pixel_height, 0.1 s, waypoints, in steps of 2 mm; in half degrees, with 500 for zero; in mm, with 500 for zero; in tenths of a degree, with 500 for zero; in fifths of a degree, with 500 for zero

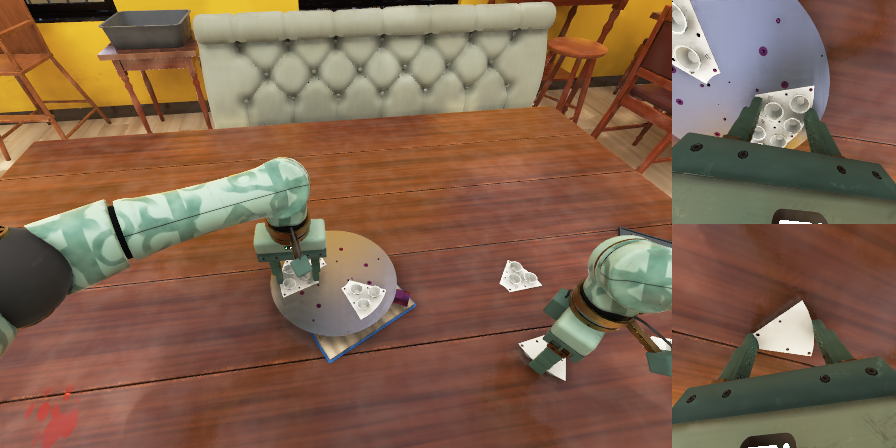R 350 523 226, -2 100 -1, -77 -2 -64, 71. L -71 496 354, 2 100 1, -100 2 -8, 55. Base. Head -8 46. Camera 1301, 0 72 70, 100 0 0

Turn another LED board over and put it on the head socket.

R551349390500500500494 L297274403500500500500 B500501500 E503500
